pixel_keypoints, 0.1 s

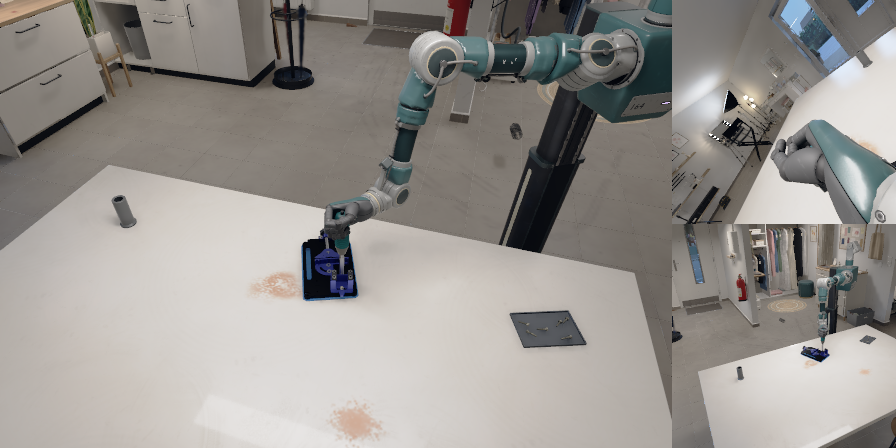R -4 29 958, -21 71 -67, -98 -14 16, 0, tips 35 65 102, 20 40 66, 5 37 68, -9 30 66, -21 28 65. Base. Camera 886, 0 -75 -66

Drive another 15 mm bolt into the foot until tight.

R507464498501521499492519499t499501500i499506492m499505487r499511485l498512482 B500500500
